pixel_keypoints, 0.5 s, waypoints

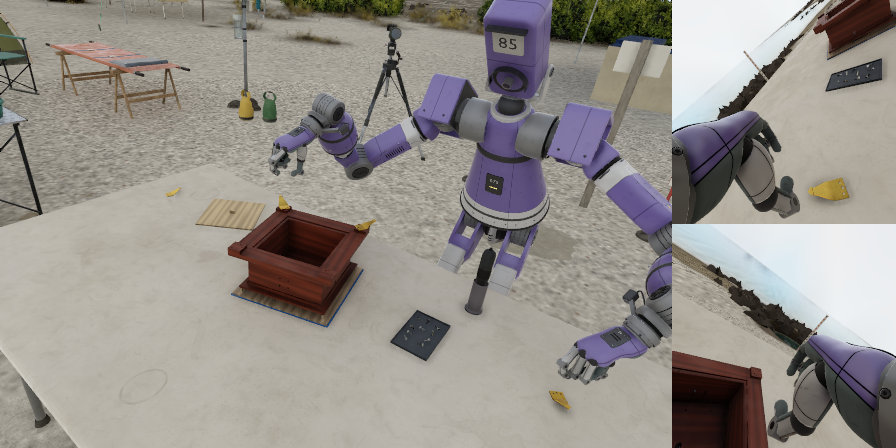R -136 -123 1161, -27 91 30, -70 3 -71, 24, tips 17 20 106, 17 74 107, 6 43 74, -10 40 66. L 482 310 879, -18 88 44, 96 7 26, 24, tips 16 -20 107, 16 -74 108, 6 -43 74, -10 -40 66. Base. Camera 763, 7 -87 -49

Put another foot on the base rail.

R460354467453423465439420456t500500500i500500500m500500500r500500500 L754697552743761549720757562t500501500i500500500m500500500r500500500 B500500500
